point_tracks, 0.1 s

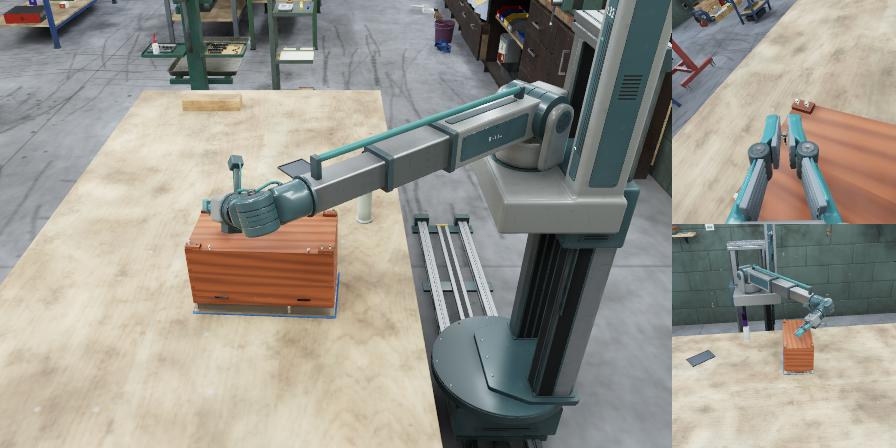R -264 -40 1282, -54 -9 84, 84 -4 54, 6. Base. Camera 899, 0 -84 -55
0: (233.1, 208.6, 1.181)
1: (204.7, 204.5, 1.275)
2: (216.4, 204.3, 1.289)
base: (0.000, 0.000, 0.000)

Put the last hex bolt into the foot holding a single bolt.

0: (226.5, 234.2, 1.143)
1: (194.3, 220.3, 1.228)
2: (203.2, 217.6, 1.239)
